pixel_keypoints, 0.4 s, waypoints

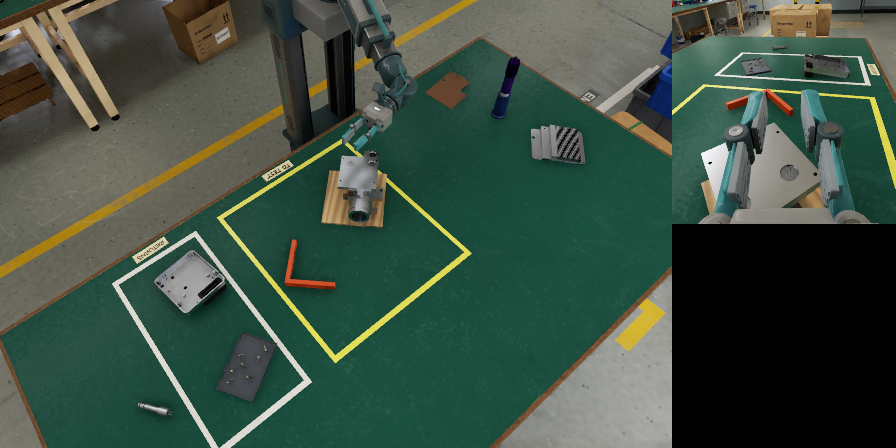R 44 -219 1315, -62 68 -39, -78 -50 37, 28. Base. Camera 1185, -5 -55 -84

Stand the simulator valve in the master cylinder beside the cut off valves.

R542334499523380498508368498
